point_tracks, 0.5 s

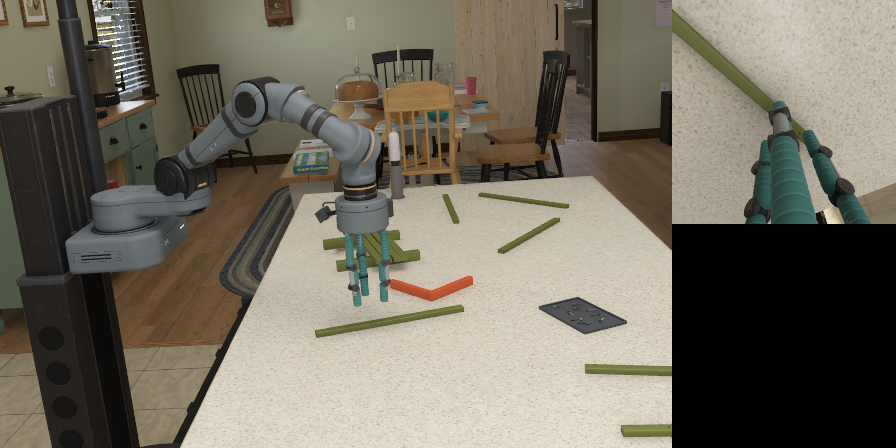R 64 138 1560, 9 96 27, 21 25 -95, 46. Base. Camera 631, -8 -96 -27
0: (362.9, 235.0, 1.528)
1: (363.6, 287.5, 1.592)
2: (371.8, 298.8, 1.529)
base: (0.000, 0.000, 0.000)

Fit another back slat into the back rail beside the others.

0: (364.6, 234.9, 1.528)
1: (364.4, 287.6, 1.592)
2: (373.8, 298.6, 1.529)
